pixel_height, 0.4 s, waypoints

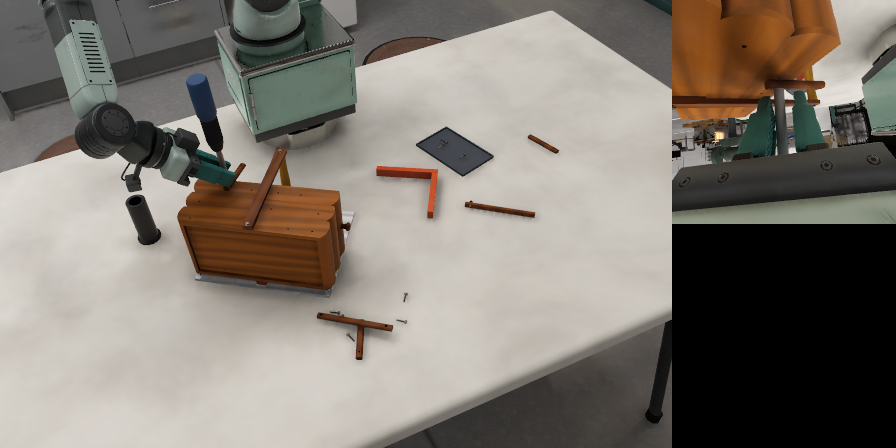R -260 732 882, 68 68 29, -39 0 92, 22. Camera 920, -5 70 71, 100 8 0

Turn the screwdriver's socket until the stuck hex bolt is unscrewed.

R222171188500534500500
